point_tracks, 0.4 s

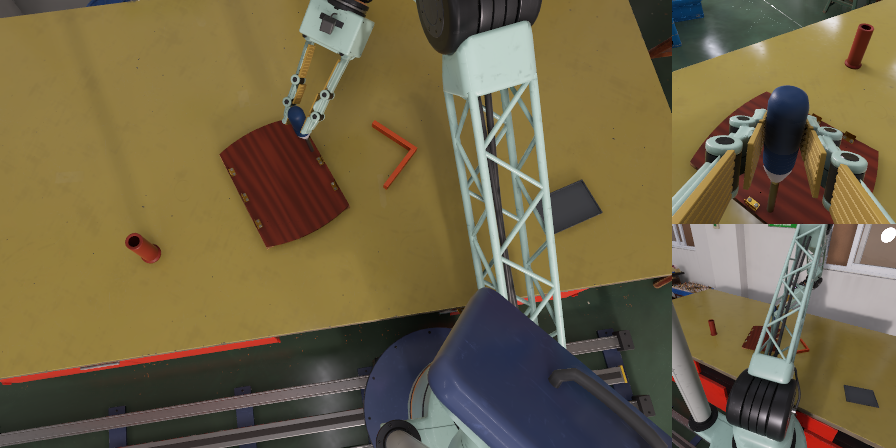R -78 -229 1149, -40 84 36, -84 -49 22, 35. Base. Camera 1235, -1 -30 -95
0: (320.6, 64.4, 1.105)
1: (309.7, 122.9, 1.142)
2: (288.6, 111.5, 1.155)
base: (0.000, 0.000, 0.000)

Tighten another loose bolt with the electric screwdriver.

0: (338.9, 69.7, 1.113)
1: (322.9, 126.5, 1.140)
2: (304.9, 116.7, 1.148)
